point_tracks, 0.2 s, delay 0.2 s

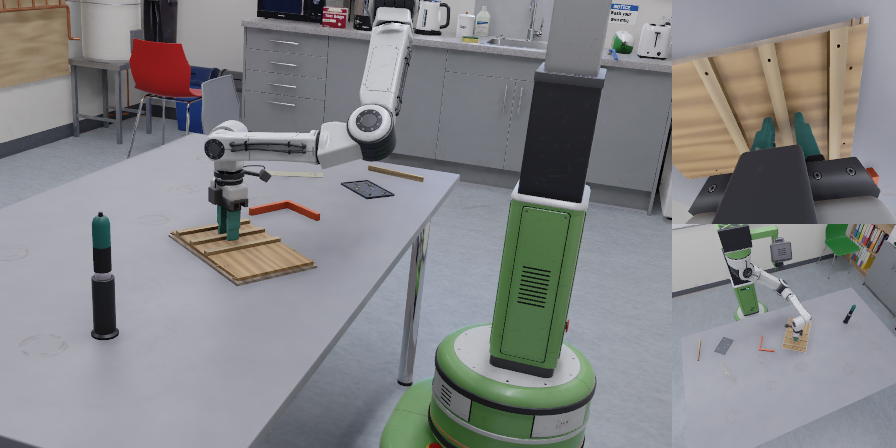R -251 20 1827, -6 94 34, -60 -30 74, 30. Base. Camera 682, 7 -94 -34
0: (228.0, 182.2, 1.787)
1: (232.9, 234.7, 1.808)
2: (222.2, 228.1, 1.845)
base: (0.000, 0.000, 0.000)

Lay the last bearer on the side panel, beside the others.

0: (228.0, 176.7, 1.782)
1: (232.9, 229.4, 1.804)
2: (222.2, 222.8, 1.841)
